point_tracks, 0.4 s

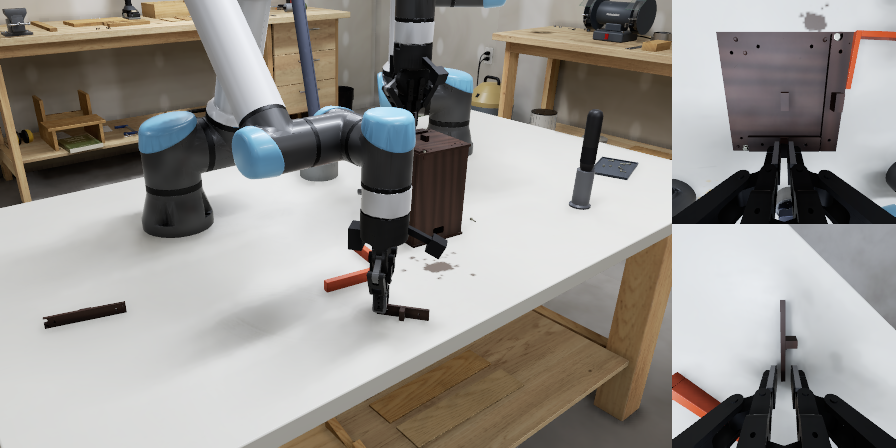R 73 114 968, -1 91 41, -25 40 -88, 15. L 149 -216 1224, 0 91 42, -86 22 -46, 7. Camera 544, 0 -91 -42
0: (383.3, 226.0, 0.919)
1: (382.2, 288.5, 0.984)
2: (378.1, 299.4, 0.953)
10: (411.5, 56.2, 1.173)
11: (403.1, 117.5, 1.218)
12: (413.6, 115.8, 1.230)

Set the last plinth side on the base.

0: (383.1, 225.9, 0.919)
1: (381.1, 290.6, 0.977)
2: (378.8, 296.9, 0.959)
10: (411.4, 56.4, 1.173)
11: (404.4, 117.4, 1.219)
12: (412.3, 116.1, 1.228)
